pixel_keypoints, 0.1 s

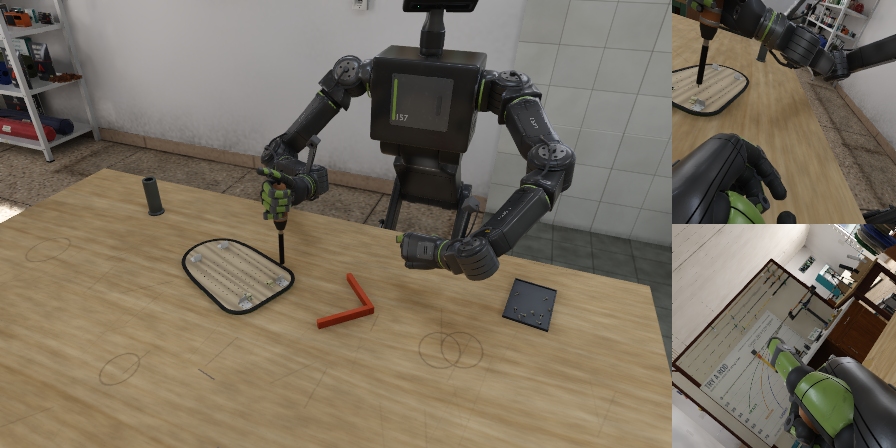R -103 -42 932, 25 41 -88, -96 -1 -27, 0, tips 66 95 80, 22 35 71, 5 30 62, -11 29 65, -29 44 74. L 191 43 1070, 16 3 99, 98 11 -16, 3, tips 18 -34 106, 18 -60 108, 7 -43 74, -10 -40 66, -21 -39 60. Base. Camera 728, 0 -84 -54

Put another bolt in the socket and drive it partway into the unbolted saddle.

R430451498442486500432486500t498501501i500501496m500502496r500502495l500500498 L582527500586528500579526499t500499500i500500500m499500500r500501499l500500500 B500500500
